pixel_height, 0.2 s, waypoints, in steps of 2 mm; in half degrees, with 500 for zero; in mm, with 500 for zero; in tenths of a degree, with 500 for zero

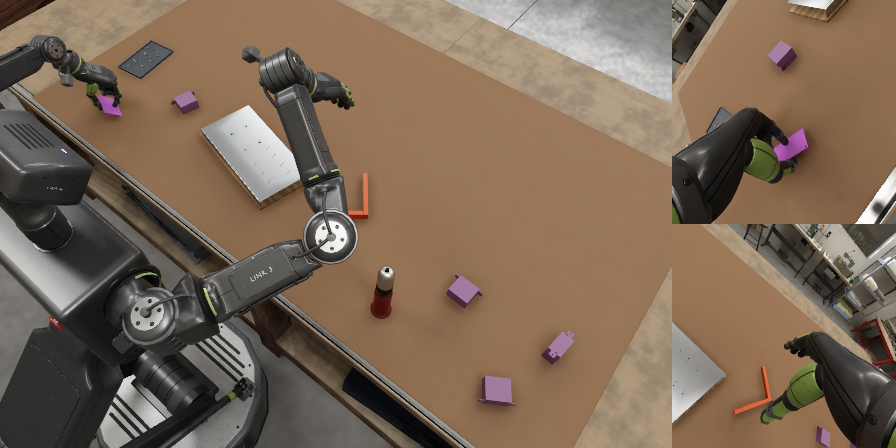R -40 808 797, 0 100 0, 64 0 77, 96, tips 15 -12 123, 21 106 124, 4 106 125, -13 107 122, -28 104 102. L -662 1080 1111, -15 99 -7, -88 -17 -44, 12, tips 16 -27 124, 16 -64 125, 6 -45 65, -10 -42 58, -22 -41 52. Base. Camera 1863, 0 84 54, 100 0 0

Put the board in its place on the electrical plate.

R318114528 L107105389492500515488t500496499i501508498m500500500r500500500l500500500 B500500500
